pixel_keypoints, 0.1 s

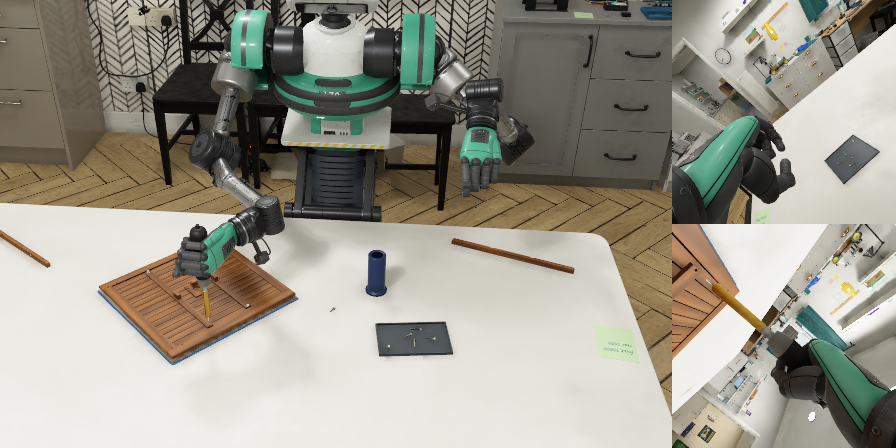R -326 70 1470, -100 4 2, 1 66 -75, 0, tips 36 65 102, 20 37 69, 5 35 70, -9 30 67, -21 28 66. L 255 -52 1477, -5 96 28, 18 -27 95, 4, tips 18 -33 106, 18 -61 108, 6 -44 74, -10 -40 66, -22 -39 59. Base. Camera 1027, 0 -85 -53

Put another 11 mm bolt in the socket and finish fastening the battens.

R393550502333549502332560502t498505497i499506486m500508487r500510484l499512481 L635368500t500500500i500500500m500500500r500500500l501500500
